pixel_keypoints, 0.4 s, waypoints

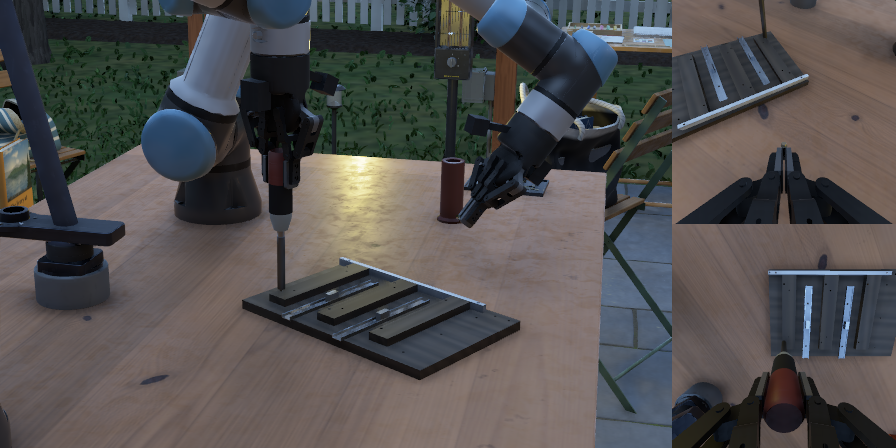R -72 -75 1405, -1 95 31, 72 22 -65, 31. L 200 -21 1566, -60 80 10, -31 -34 89, 2. Camera 1324, 0 -95 -31

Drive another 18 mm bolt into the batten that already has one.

R444283501436416496452422506 L659405454596496449602502450
